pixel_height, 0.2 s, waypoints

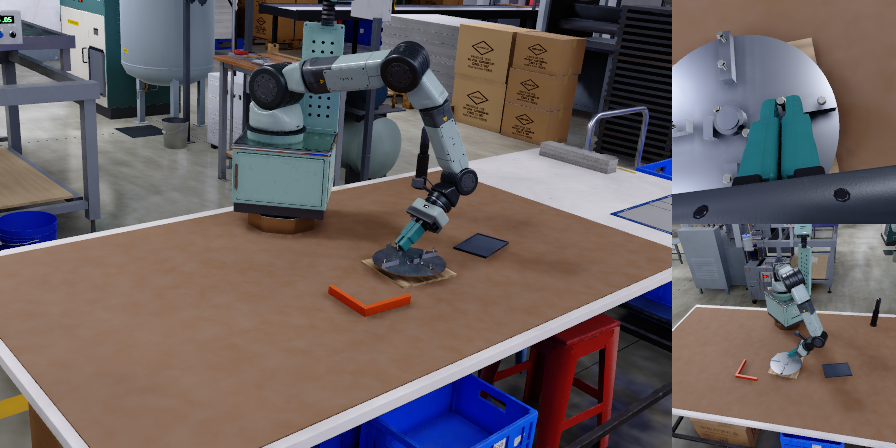R 215 690 1760, -62 67 -41, -56 0 83, 6. Camera 739, 2 35 94, 100 -7 0

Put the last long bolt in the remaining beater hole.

R402243048500500500494
